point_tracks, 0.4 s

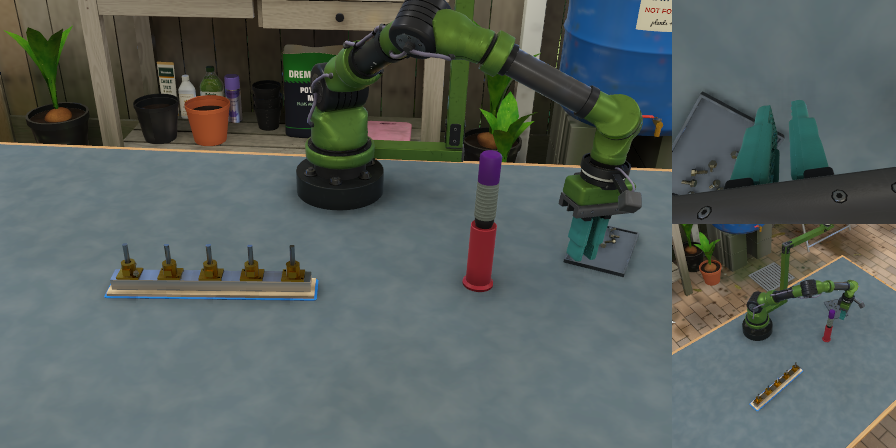R 385 40 1163, -7 87 49, -95 9 -30, 15. Camera 668, -1 -87 -50
0: (600.3, 179.9, 1.104)
1: (590.8, 247.7, 1.168)
2: (571.7, 249.9, 1.158)

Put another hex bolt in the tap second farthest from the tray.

0: (611.5, 175.4, 1.150)
1: (603.2, 237.0, 1.222)
2: (587.0, 242.1, 1.208)
